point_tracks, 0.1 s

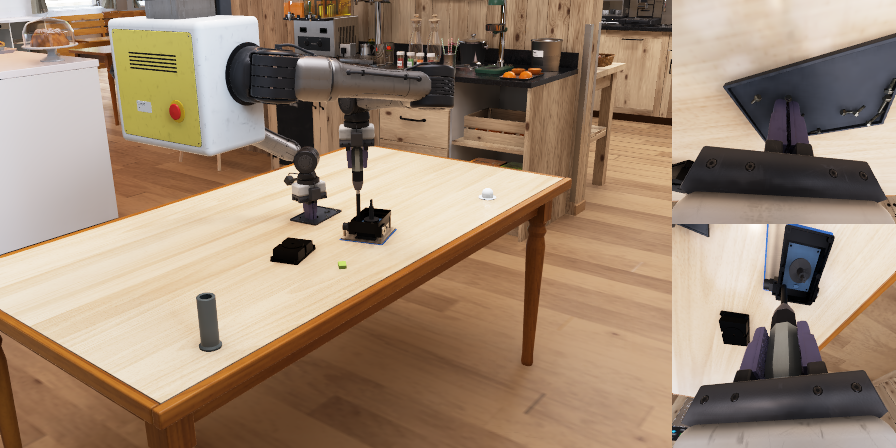R 59 -171 1949, 3 94 35, 100 -2 -4, 31. L -79 -29 2181, 5 95 30, 87 -19 46, 2. Base. Camera 733, -3 -94 -34
0: (355.4, 118.6, 1.907)
1: (347.3, 161.6, 1.950)
2: (365.6, 161.2, 1.948)
10: (307.1, 176.0, 2.145)
11: (312.6, 212.9, 2.186)
12: (306.5, 214.2, 2.176)
base: (0.000, 0.000, 0.000)

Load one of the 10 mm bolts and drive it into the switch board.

0: (355.6, 118.3, 1.906)
1: (352.8, 161.2, 1.948)
2: (360.1, 161.1, 1.947)
10: (306.8, 176.9, 2.146)
11: (312.2, 213.9, 2.186)
12: (306.5, 215.2, 2.177)
